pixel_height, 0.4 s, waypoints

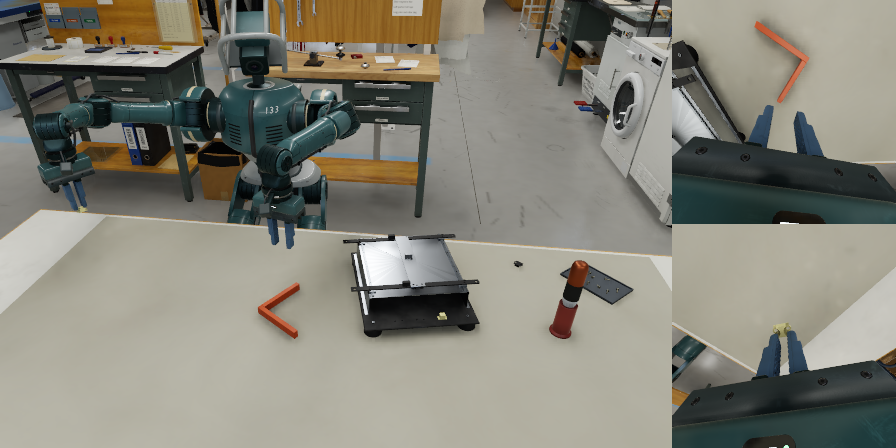R -674 607 1085, 0 100 0, -70 0 -71, 12. L -137 641 950, 1 100 0, -91 1 42, 30. Base. Camera 822, -1 53 85, 100 2 0

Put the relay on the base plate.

R078202216500499500497 L282240181500500500500 B500553536
